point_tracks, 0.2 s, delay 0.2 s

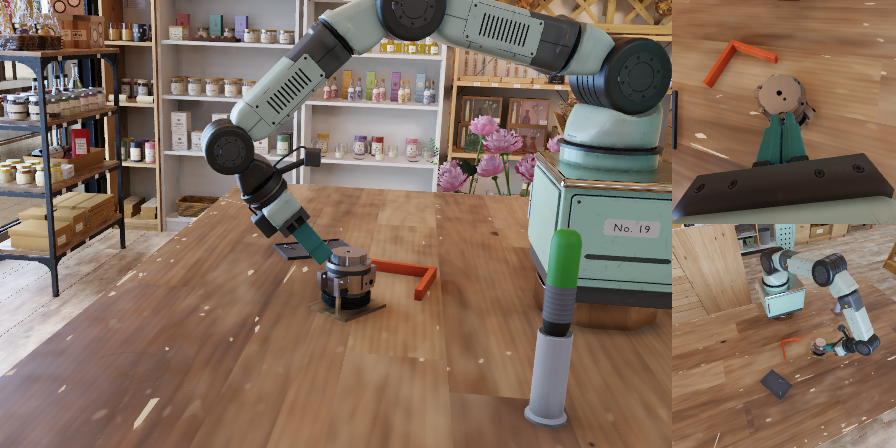R -25 44 1127, 59 70 39, 28 28 -92, 6. Camera 430, 3 -97 -26
0: (271.1, 196.2, 1.080)
1: (317.2, 248.4, 1.139)
2: (321.5, 253.6, 1.115)

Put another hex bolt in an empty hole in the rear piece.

0: (271.6, 201.4, 1.082)
1: (317.6, 253.3, 1.141)
2: (321.7, 258.4, 1.118)
